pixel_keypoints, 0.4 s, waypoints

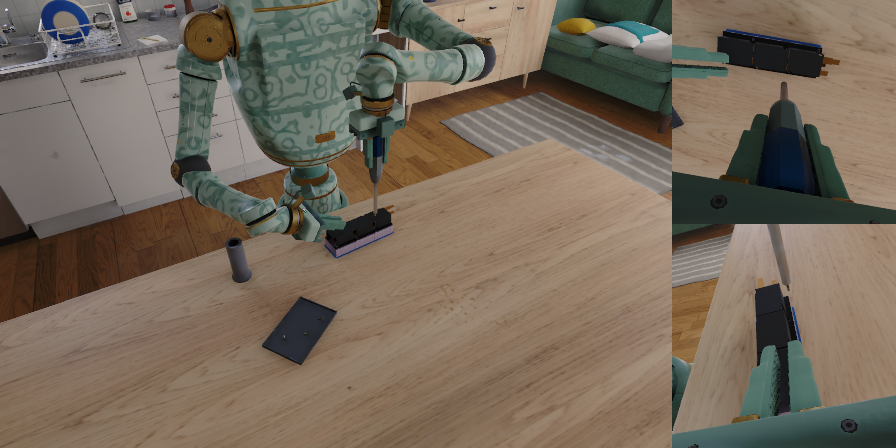R 5 -3 1054, 78 6 62, 50 54 -68, 9. L 91 -145 984, 4 77 63, 89 -32 32, 29. Base. Camera 1517, -5 -78 -63

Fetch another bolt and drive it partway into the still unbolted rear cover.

R459482525496491525502504520 L540338525543408518536412527 B500500500
